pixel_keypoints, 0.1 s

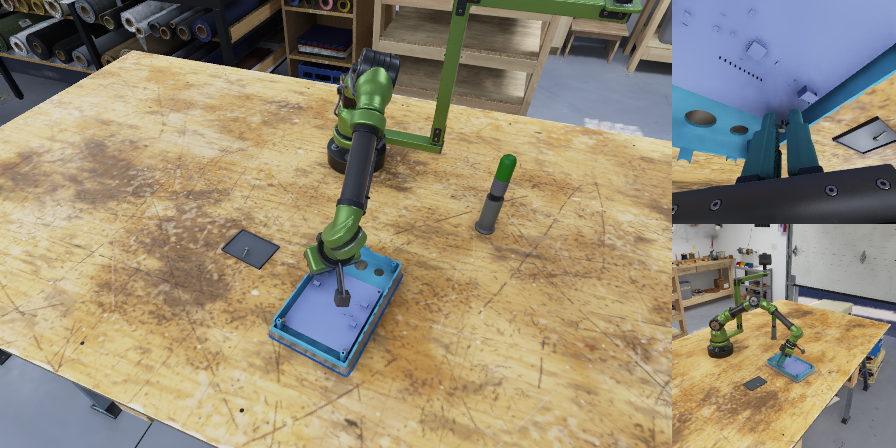R -24 92 855, -17 33 93, -93 26 -26, 12. Camera 1481, -2 -70 -72

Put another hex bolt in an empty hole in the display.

R497541500495560500481566500
